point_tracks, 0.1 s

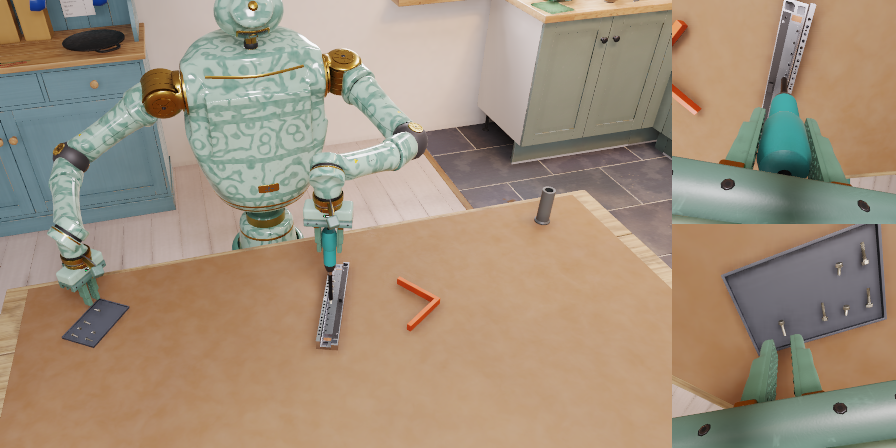R -629 190 1541, 2 80 59, -42 55 -73, 15. L -16 54 1425, 2 80 60, -100 -4 8, 37. Base. Camera 1108, -1 -80 -60
0: (77.7, 261.0, 1.469)
1: (95.4, 292.5, 1.553)
2: (85.7, 301.1, 1.528)
10: (327.3, 204.1, 1.354)
11: (316.6, 245.0, 1.428)
12: (340.4, 246.1, 1.423)
base: (0.000, 0.000, 0.000)

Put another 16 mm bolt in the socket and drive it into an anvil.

0: (78.9, 261.8, 1.472)
1: (96.2, 293.3, 1.556)
2: (86.5, 301.8, 1.530)
10: (327.4, 204.6, 1.354)
11: (318.7, 245.6, 1.428)
12: (338.4, 246.5, 1.424)
